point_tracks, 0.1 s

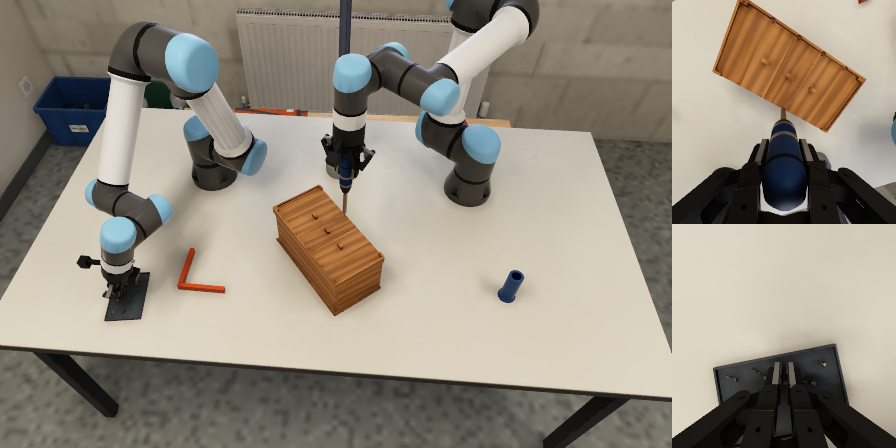R -599 177 1347, -34 56 75, 13 -77 63, 6. L 27 -139 1224, -2 62 78, -90 -36 26, 34. Camera 1197, 0 -63 -78
0: (116.2, 266.2, 1.257)
1: (113.8, 292.0, 1.339)
2: (117.7, 283.8, 1.356)
10: (347.9, 129.5, 1.131)
11: (336.1, 163.3, 1.231)
12: (355.6, 170.4, 1.217)

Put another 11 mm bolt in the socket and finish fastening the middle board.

0: (116.5, 266.4, 1.258)
1: (113.9, 292.5, 1.340)
2: (118.1, 283.7, 1.358)
10: (347.8, 129.6, 1.131)
11: (337.8, 164.0, 1.230)
12: (353.8, 169.8, 1.219)
